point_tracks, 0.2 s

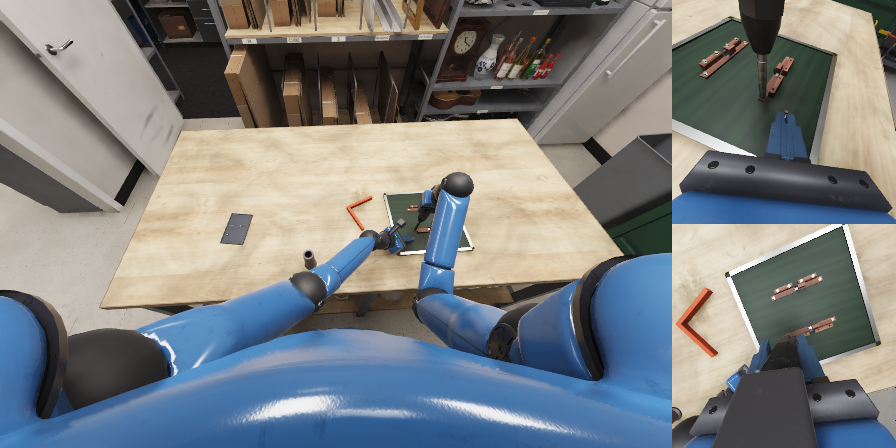R 329 -57 811, 4 19 98, 99 9 -6, 37. L 293 64 901, 80 3 60, 33 81 -49, 2. Base. Camera 829, 0 -52 -85
0: (439.5, 197.2, 0.694)
1: (417.7, 206.7, 0.813)
2: (433.8, 208.1, 0.810)
10: (388.4, 239.3, 0.829)
11: (409.3, 241.2, 0.895)
12: (406.7, 236.6, 0.906)
base: (0.000, 0.000, 0.000)

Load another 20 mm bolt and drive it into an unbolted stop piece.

0: (439.8, 196.7, 0.693)
1: (419.3, 206.5, 0.811)
2: (432.5, 207.7, 0.809)
10: (388.0, 239.8, 0.833)
11: (408.6, 241.7, 0.901)
12: (406.1, 237.4, 0.911)
